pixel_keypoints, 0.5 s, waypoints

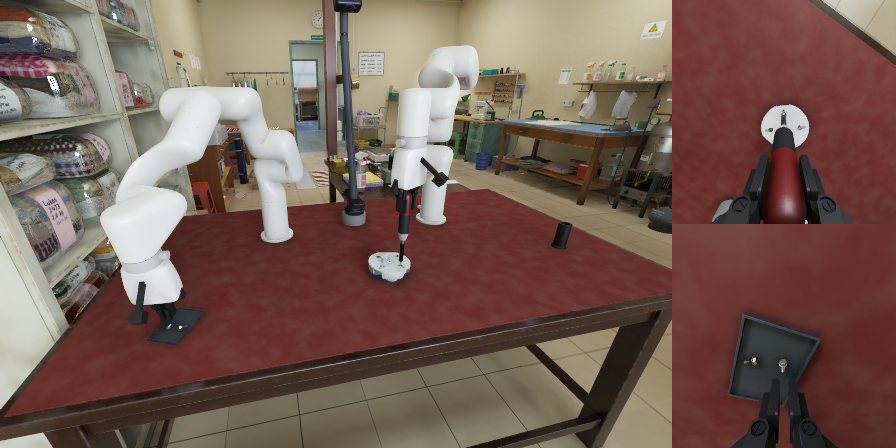R -409 205 733, -1 83 56, -99 7 -11, 8. L 191 -60 834, 1 91 41, -74 28 -61, 30. Camera 527, -2 -91 -41

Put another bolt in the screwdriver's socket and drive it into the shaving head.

R314570500338624500322626499 L572406504566472515570470493
